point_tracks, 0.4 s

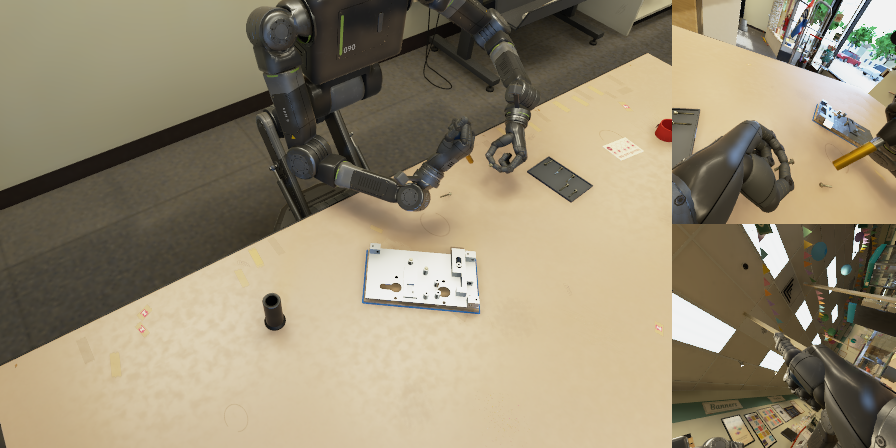R 278 -261 1247, 7 -99 11, 81 -1 -58, 0, tips 67 94 79, 21 42 80, 5 36 75, -11 32 71, -28 41 75. L 410 -147 1412, -74 66 16, -54 -71 45, 0, tips 18 -38 106, 20 -51 108, 6 -44 69, -10 -41 62, -21 -40 56. Base. Camera 1057, 0 -64 -77
0: (451.9, 161.7, 1.234)
1: (450.0, 112.0, 1.253)
2: (458.1, 110.8, 1.242)
3: (0.067, 0.094, 0.079)
4: (0.021, 0.042, 0.080)
5: (0.005, 0.036, 0.075)
6: (-0.011, 0.032, 0.071)
7: (-0.028, 0.041, 0.075)
10: (526.2, 136.3, 1.393)
11: (487.7, 164.9, 1.416)
12: (492.7, 169.9, 1.407)
13: (0.018, -0.038, 0.106)
14: (0.020, -0.051, 0.108)
15: (0.006, -0.044, 0.069)
16: (-0.010, -0.041, 0.062)
17: (-0.021, -0.040, 0.056)
base: (0.000, 0.000, 0.000)

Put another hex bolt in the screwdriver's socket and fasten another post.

0: (452.0, 161.4, 1.233)
1: (450.1, 111.7, 1.253)
2: (458.1, 110.5, 1.241)
3: (0.064, 0.096, 0.080)
4: (0.022, 0.042, 0.076)
5: (0.005, 0.037, 0.069)
6: (-0.011, 0.033, 0.066)
7: (-0.028, 0.041, 0.073)
10: (514.6, 144.1, 1.415)
11: (474.1, 163.9, 1.412)
12: (478.6, 169.3, 1.403)
13: (0.018, -0.039, 0.106)
14: (0.020, -0.050, 0.107)
17: (-0.021, -0.040, 0.055)
